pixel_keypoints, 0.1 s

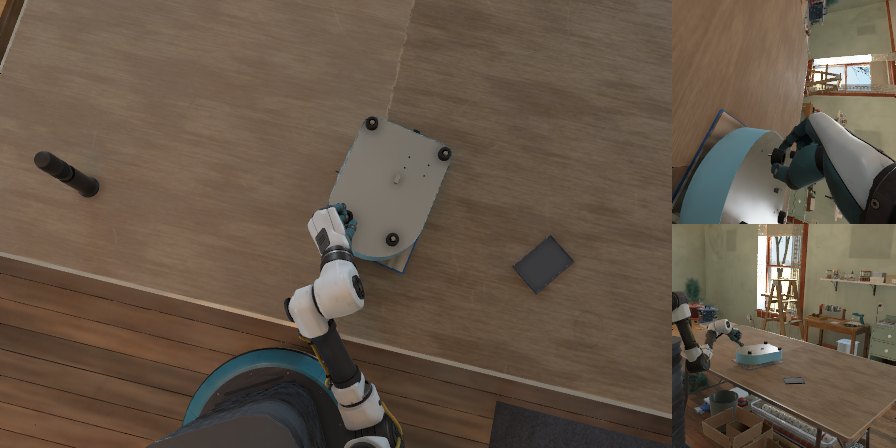R 17 -13 1158, 48 -36 80, -73 -67 13, 11, tips 15 28 124, 15 63 126, 7 45 63, -10 43 56, -22 41 51. Base. Camera 1259, 0 -19 -98

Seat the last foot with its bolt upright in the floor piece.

R476525506509496506502486505t501514497i502486496r500500500l500500500 B500500500
